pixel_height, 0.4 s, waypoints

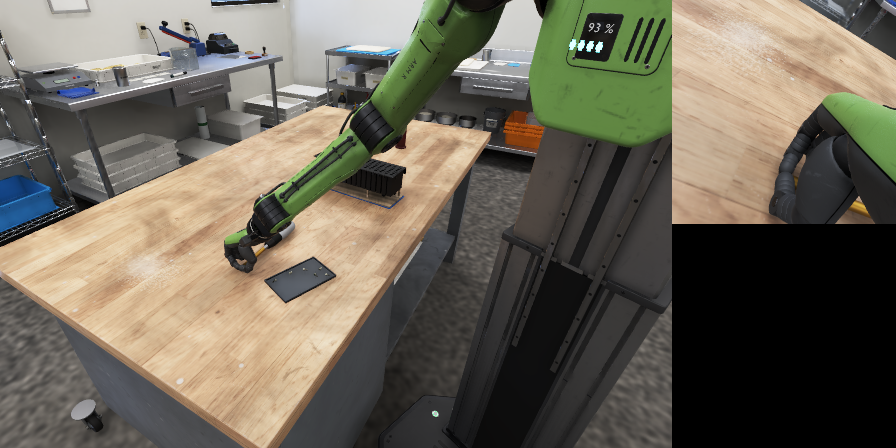R -244 605 730, -8 99 -7, -80 -2 60, 0, tips 18 38 106, 19 51 107, 7 45 64, -10 42 57. Base. Camera 606, 0 54 84, 100 0 0

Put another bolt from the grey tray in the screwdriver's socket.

R241270000500500500500t501503498i500497498m500500500r500499501 B500500500
